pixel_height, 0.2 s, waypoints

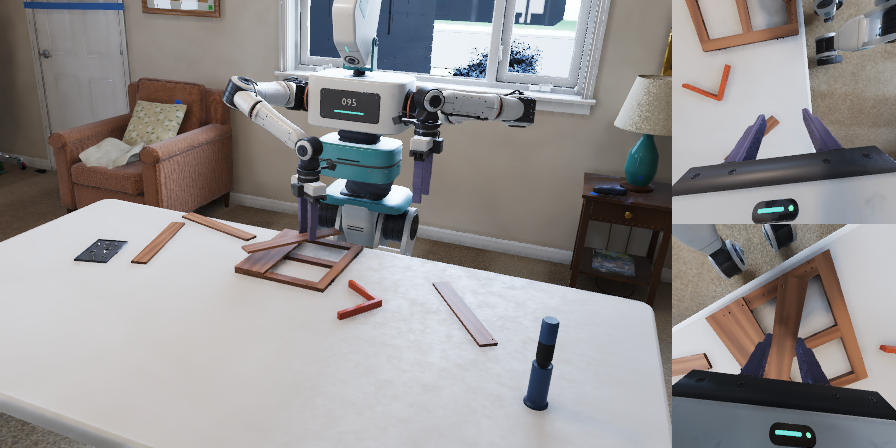R -63 699 1659, -1 100 -1, 53 -1 -85, 44. L 248 533 1560, 0 100 0, 40 0 92, 68. Base. Camera 767, 1 37 93, 100 -3 0

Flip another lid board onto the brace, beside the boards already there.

R305232067500469501487 L420193234
